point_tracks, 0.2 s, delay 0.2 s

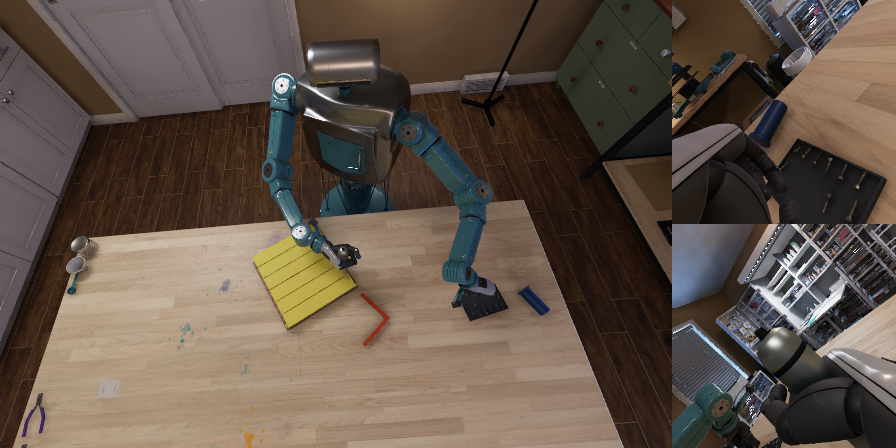R 87 98 1020, 99 -14 1, 13 88 -45, 0, tips 35 63 103, 20 37 69, 5 36 68. L 486 246 1075, 11 46 88, -99 1 12, 3, tips 18 -34 106, 18 -60 107, 7 -44 74. Base. Camera 1157, -6 -45 -89
0: (325.4, 257.9, 1.018)
1: (360.9, 250.0, 1.024)
2: (362.0, 255.6, 1.015)
3: (0.035, 0.063, 0.103)
4: (0.020, 0.037, 0.069)
5: (0.005, 0.036, 0.068)
10: (485.7, 284.0, 0.969)
11: (471.2, 293.6, 1.076)
12: (478.0, 293.8, 1.074)
13: (0.018, -0.034, 0.106)
14: (0.018, -0.060, 0.107)
15: (0.007, -0.044, 0.074)
base: (0.000, 0.000, 0.000)

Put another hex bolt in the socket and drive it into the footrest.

0: (325.2, 258.6, 1.024)
1: (360.5, 250.6, 1.028)
2: (361.5, 256.2, 1.019)
3: (0.035, 0.065, 0.102)
4: (0.022, 0.045, 0.057)
5: (0.005, 0.046, 0.057)
10: (485.3, 285.3, 0.974)
11: (471.0, 294.7, 1.082)
12: (477.7, 294.8, 1.079)
13: (0.018, -0.035, 0.106)
